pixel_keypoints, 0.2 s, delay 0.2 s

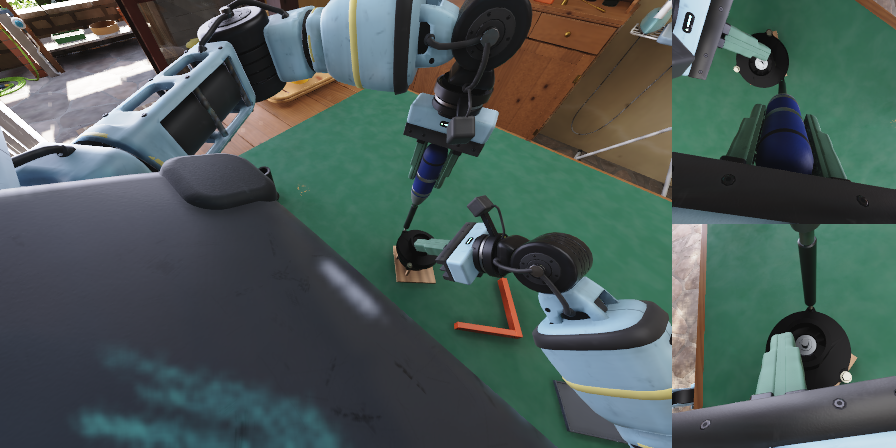R 180 45 500, -52 -3 85, 70 -58 41, 0. L 161 -86 423, -2 62 78, -87 -40 29, 37. Head 45 55. Camera 565, 0 -57 -82

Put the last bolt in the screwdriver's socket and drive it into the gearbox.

R641545519581539516586530516 L615330512576424506601437513
